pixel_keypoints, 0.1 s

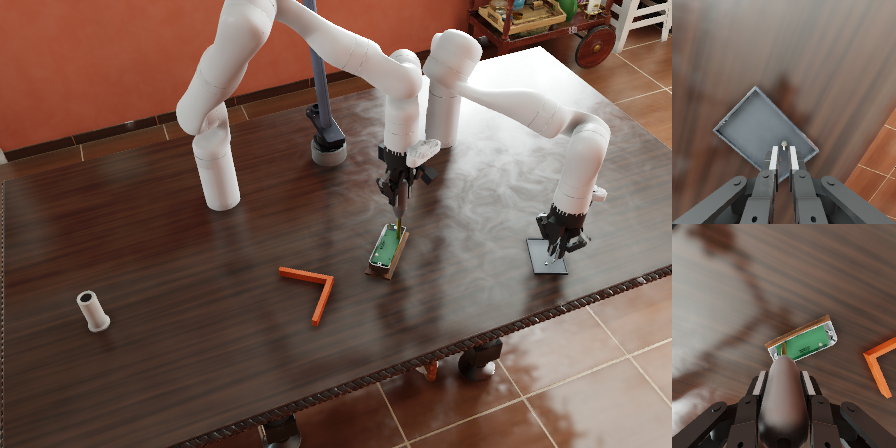R 147 -70 1429, 5 71 70, -72 51 -47, 35. L 513 57 1453, 4 71 70, 69 49 -53, 10. Camera 1132, -4 -71 -70

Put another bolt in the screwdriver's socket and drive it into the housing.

R564392501569446499555461502 L729479500
